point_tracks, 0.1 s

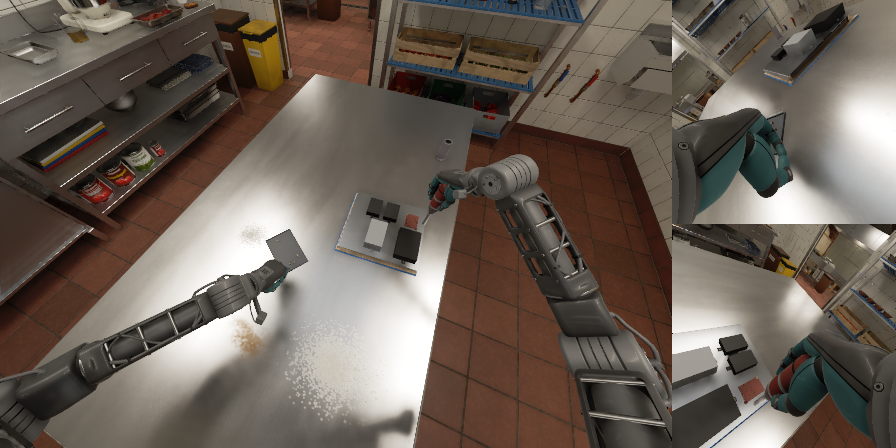R 298 -68 659, -1 55 83, -20 -82 54, 27, tips 15 24 124, 23 65 125, 6 66 125, -10 43 55. L -179 184 710, -5 47 88, -54 73 -42, 0, tips 18 -40 106, 19 -52 108, 7 -44 69, -10 -41 61. Base. Head 0 58. Camera 1477, 0 -52 -85
0: (455.2, 169.2, 0.558)
1: (439.9, 206.1, 0.646)
2: (432.9, 193.9, 0.671)
3: (0.015, 0.024, 0.124)
4: (0.023, 0.065, 0.125)
5: (0.006, 0.066, 0.125)
6: (-0.010, 0.043, 0.055)
10: (270.8, 270.2, 0.605)
11: (276.5, 283.8, 0.706)
12: (280.6, 278.5, 0.715)
13: (0.018, -0.040, 0.106)
14: (0.019, -0.052, 0.108)
15: (0.007, -0.044, 0.069)
16: (-0.010, -0.041, 0.061)
base: (0.000, 0.000, 0.000)
head: (0.001, 1.019)

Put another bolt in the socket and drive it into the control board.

0: (455.5, 168.8, 0.557)
1: (438.9, 203.7, 0.649)
2: (434.2, 195.5, 0.666)
3: (0.017, 0.055, 0.113)
4: (0.021, 0.050, 0.120)
5: (0.006, 0.051, 0.119)
6: (-0.010, 0.043, 0.056)
10: (270.2, 273.7, 0.600)
11: (276.1, 286.3, 0.702)
12: (281.0, 281.5, 0.709)
13: (0.018, -0.041, 0.105)
14: (0.019, -0.051, 0.107)
